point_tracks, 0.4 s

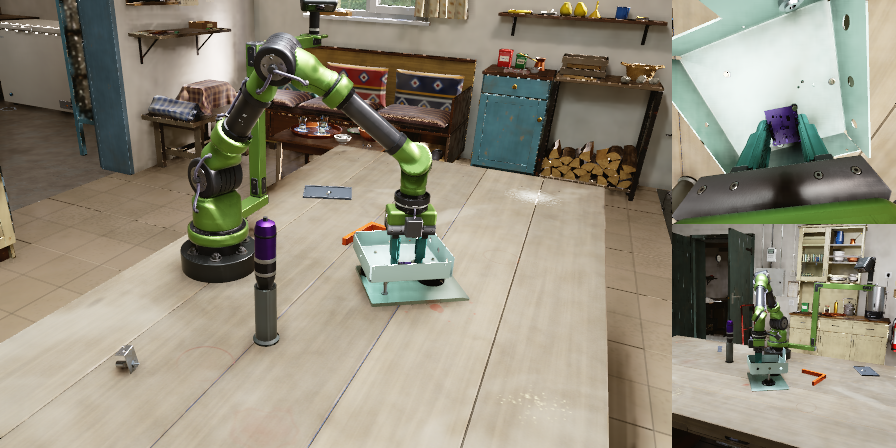R 145 79 1116, -3 91 41, 100 0 6, 40. Camera 1361, 4 -91 -41
0: (410.2, 207.7, 1.066)
1: (390.9, 261.5, 1.114)
2: (419.6, 261.5, 1.118)

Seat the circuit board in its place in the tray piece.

0: (411.4, 206.6, 1.070)
1: (391.8, 260.7, 1.114)
2: (419.0, 261.2, 1.118)
